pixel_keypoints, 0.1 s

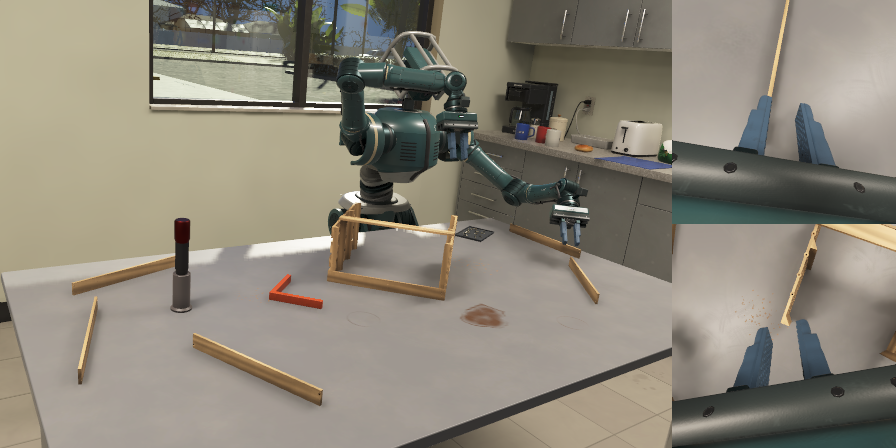R 353 -198 1721, 4 100 -8, -94 1 -33, 26. L 725 52 1849, -17 80 -58, -99 -12 12, 25. Base. Camera 589, 8 -96 -28

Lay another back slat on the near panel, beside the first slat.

R618335500 L733482500729527500744530500 B500500500
